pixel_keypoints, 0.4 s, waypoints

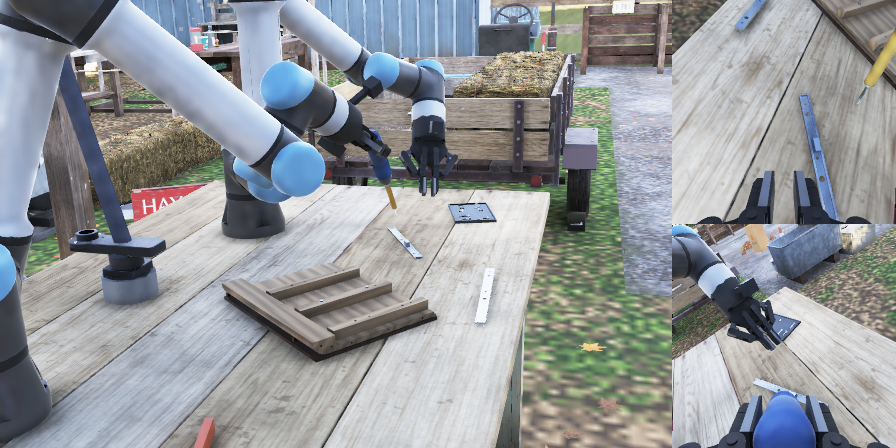R 70 -145 1368, 54 24 81, 63 52 -58, 32. L 203 -86 1625, -4 94 -35, -99 -7 -8, 14. Camera 524, -5 -95 -30

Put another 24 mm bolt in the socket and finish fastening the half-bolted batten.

R461300461490360455504372455 L602356503603434513613435521
